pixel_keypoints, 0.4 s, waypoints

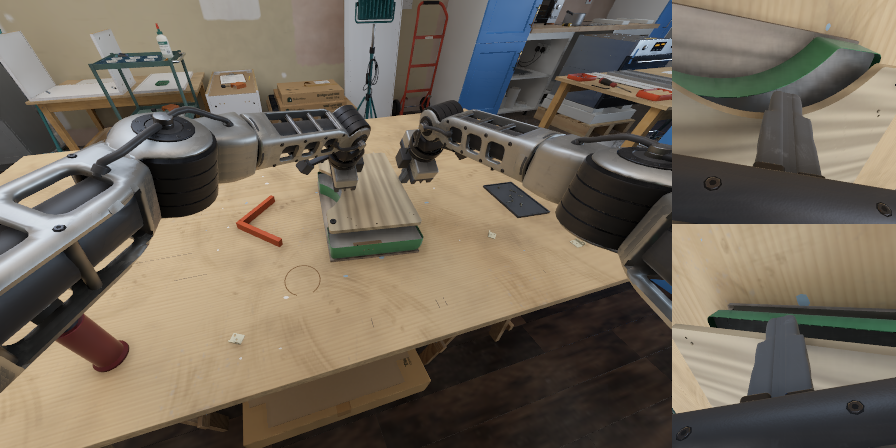R 176 -119 669, -8 33 94, 15 94 -31, 0. L 4 -99 649, -9 32 94, -16 -94 30, 0. Base. Head 4 42. Camera 438, 0 -74 -67

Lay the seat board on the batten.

R581399485560436484561446483 L511408479506443482507454481 B500500500 E499500
